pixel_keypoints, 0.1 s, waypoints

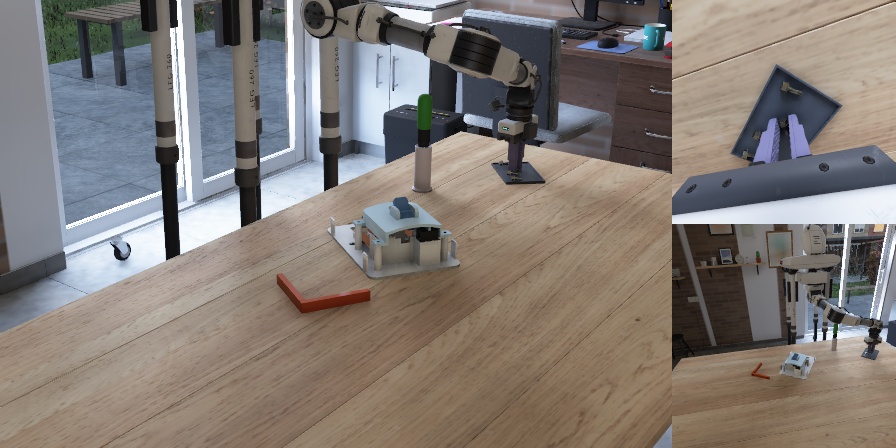R 442 -144 2393, 0 93 37, 66 -28 70, 15. Base. Camera 779, 0 -93 -37

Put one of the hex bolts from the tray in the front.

R680341500672415499681408501 B500500500
